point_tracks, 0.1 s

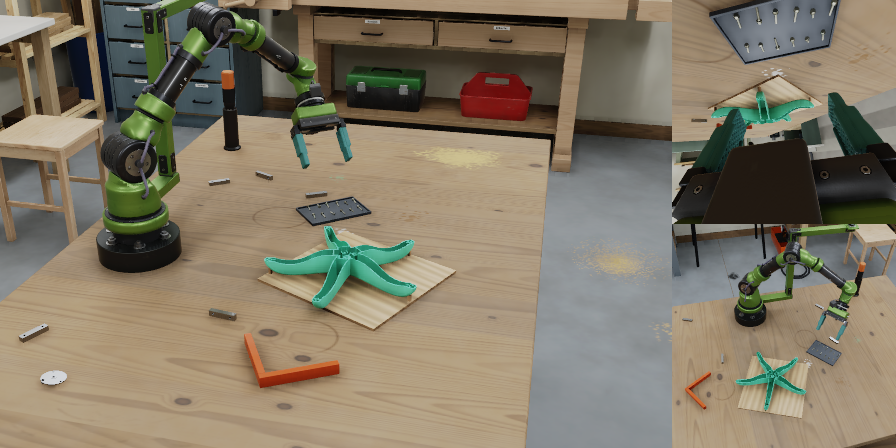R -21 -148 1869, 27 94 -21, 91 -18 37, 94. Camera 809, -1 -90 -44
0: (311.4, 108.9, 1.894)
1: (302.2, 161.2, 1.847)
2: (348.5, 153.6, 1.890)

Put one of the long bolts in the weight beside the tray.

0: (313.7, 124.7, 1.927)
1: (310.5, 174.4, 1.883)
2: (341.0, 170.2, 1.907)
